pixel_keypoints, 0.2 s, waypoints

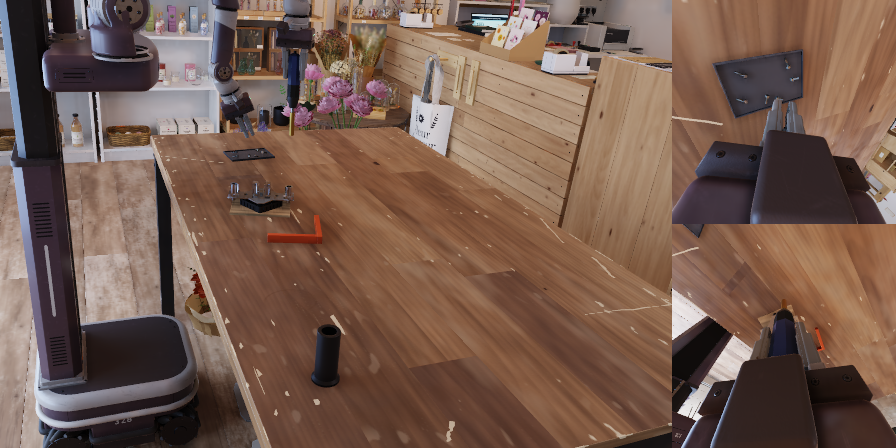R -113 -405 1710, -7 90 42, 99 12 -11, 34. L -285 -300 2067, 31 76 57, 93 -38 1, 9. Base. Camera 1426, 7 -91 -40

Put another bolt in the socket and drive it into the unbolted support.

R459207500450273499465276500 L401311511418356513407363510 B500500500
